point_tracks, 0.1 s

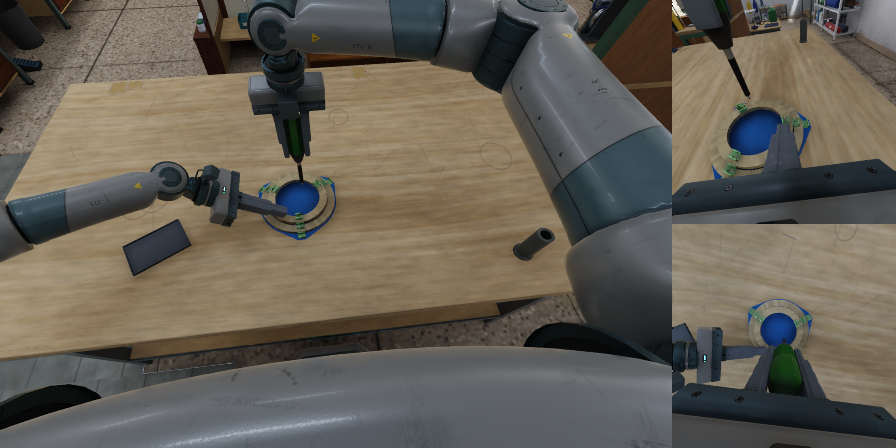R -87 -164 634, -1 48 88, 99 -10 6, 34. L -141 -32 741, 81 22 54, 11 86 -51, 0. Camera 679, 0 -50 -86
0: (288.5, 102.5, 0.529)
1: (283.6, 149.7, 0.632)
2: (308.0, 147.7, 0.636)
10: (233.6, 198.3, 0.676)
11: (280.3, 213.8, 0.736)
12: (280.2, 207.4, 0.746)

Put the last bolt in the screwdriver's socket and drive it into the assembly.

0: (302.0, 100.9, 0.570)
1: (297.5, 145.0, 0.674)
2: (316.0, 143.5, 0.677)
10: (236.3, 200.1, 0.681)
11: (282.3, 215.4, 0.742)
12: (282.2, 208.8, 0.752)
